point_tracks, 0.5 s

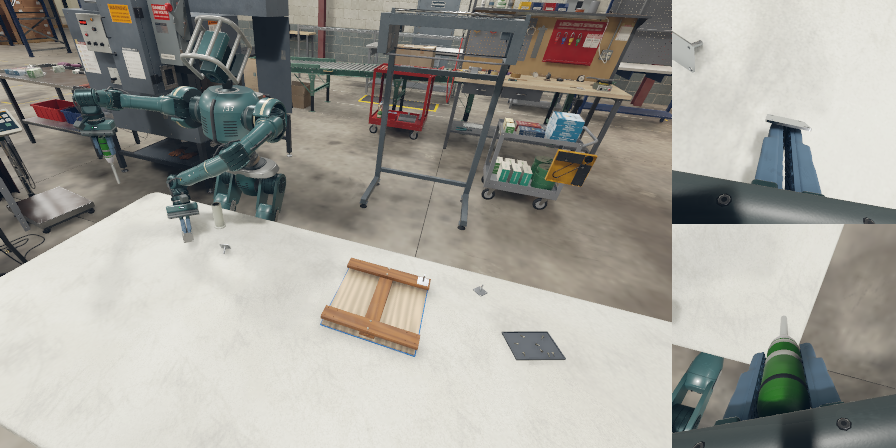R -918 -290 1309, -4 82 57, -98 7 -17, 31. L -582 42 1283, 19 98 1, -93 18 -32, 4. Base. Camera 1595, 4 -82 -56
0: (94.9, 120.7, 1.241)
1: (113.2, 150.4, 1.313)
2: (99.2, 150.8, 1.304)
10: (181.0, 203.7, 1.281)
11: (183.6, 234.3, 1.279)
12: (190.3, 233.1, 1.287)
base: (0.000, 0.000, 0.000)

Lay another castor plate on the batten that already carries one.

0: (94.8, 120.4, 1.240)
1: (108.9, 150.3, 1.310)
2: (103.4, 150.4, 1.306)
10: (178.2, 200.4, 1.249)
11: (183.0, 227.1, 1.310)
12: (188.4, 226.2, 1.316)
